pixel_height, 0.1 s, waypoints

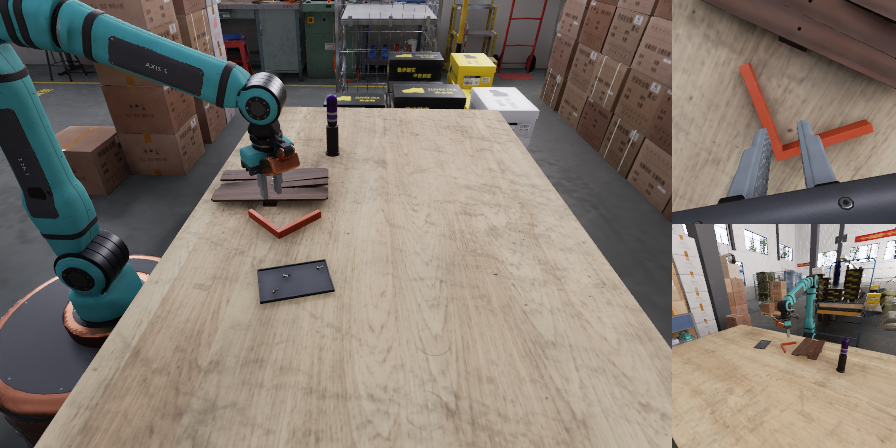R -158 477 811, -4 99 9, 80 -2 59, 25. Base. Camera 572, -1 58 82, 100 1 0

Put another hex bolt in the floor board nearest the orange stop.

R270209094529548514500 B501499500
